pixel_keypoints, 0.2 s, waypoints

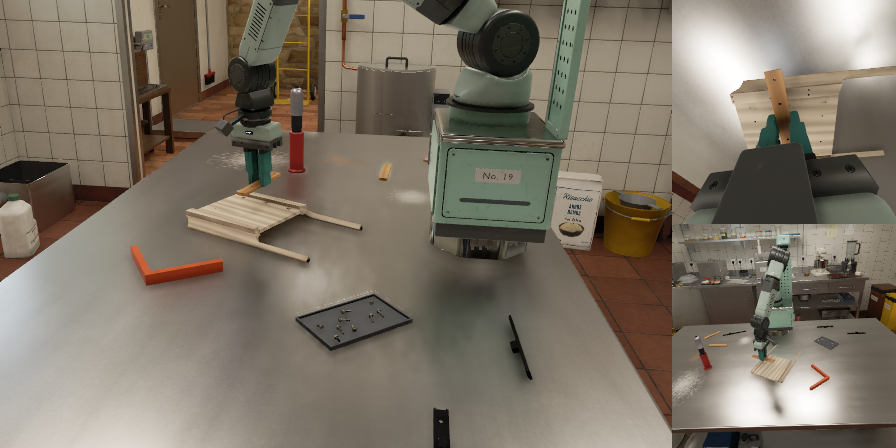R -163 -96 1301, 2 91 41, 89 17 -41, 19. Camera 469, 3 -93 -36

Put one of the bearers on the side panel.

R409367479410449477418452482
